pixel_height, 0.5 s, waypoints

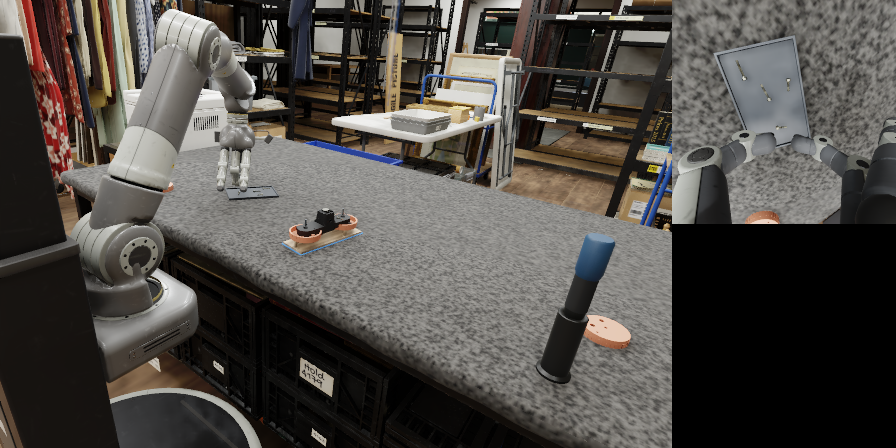R -269 392 1166, 1 99 -14, 9 -14 -99, 17, tips 0 -21 158, 30 124 157, 0 19 160, -30 124 157. Base. Camera 427, 3 40 92, 100 -7 0

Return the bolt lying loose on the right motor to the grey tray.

R267166118510456503501t500500501i500500500m500500500r500500500
